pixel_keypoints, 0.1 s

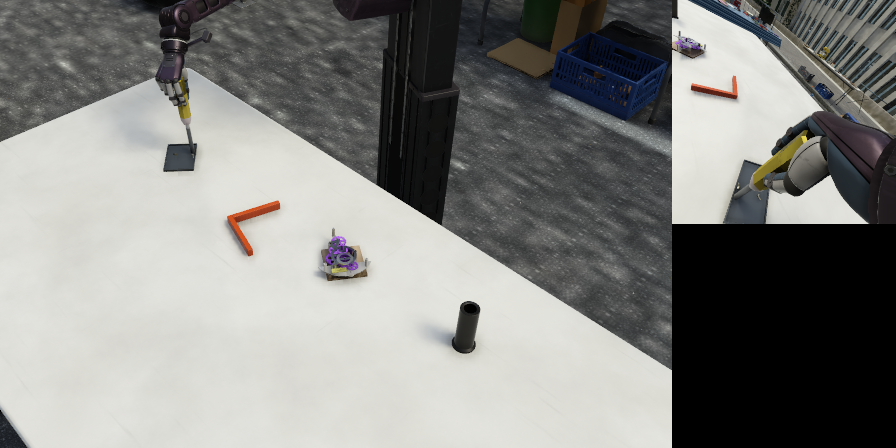R -384 -307 1841, 12 82 55, -22 57 -79, 21, tips 13 13 104, 20 45 105, 5 47 105, -8 36 47, -18 35 42. Base. Camera 1164, 1 -75 -66

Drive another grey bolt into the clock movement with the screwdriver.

R325245505342310499337317506t500513498i499498499m500490495r500500500l500499501 B500500500
